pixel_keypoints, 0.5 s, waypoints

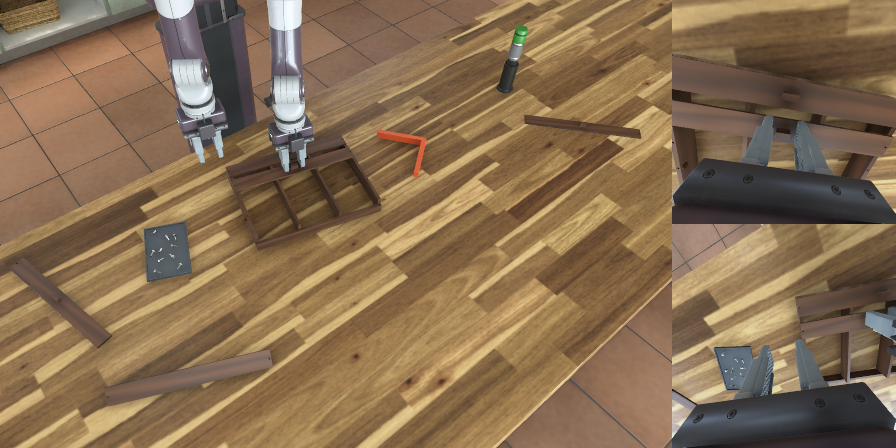R -283 -161 1252, 0 63 78, 92 -31 25, 32. L -105 -151 1369, -1 62 78, 92 -30 25, 31. Base. Camera 1022, 1 -63 -77

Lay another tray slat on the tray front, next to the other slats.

R364329500 L460325478472379479453388479 B500500500
